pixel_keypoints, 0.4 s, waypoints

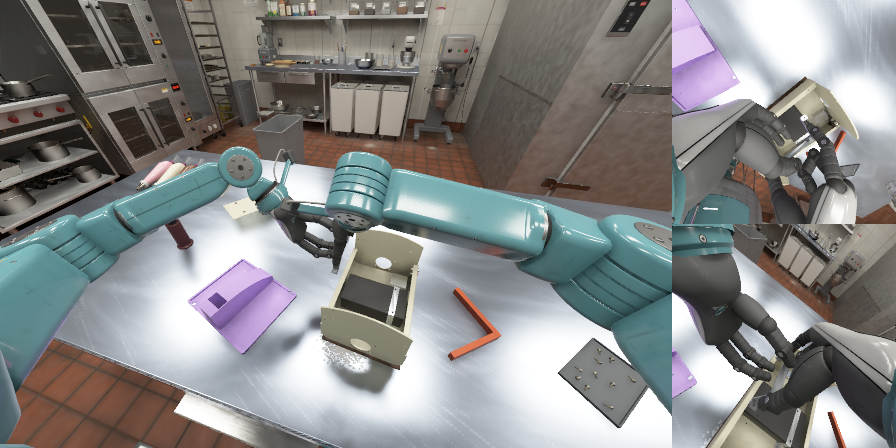R 15 41 464, -14 75 65, 28 -60 75, 51, tips 15 1 124, 15 90 125, 6 45 62. L 1 33 462, 94 34 -6, 22 -70 -68, 32, tips 15 -22 125, 21 -69 125, 4 -69 126. Base. Head 16 41. Camera 532, 0 -76 -65

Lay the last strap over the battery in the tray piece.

R536480523518560534523532507t500508501i500491500m500500501 L428482499483500503480522494t500498499i501500500m500500500 B500499500
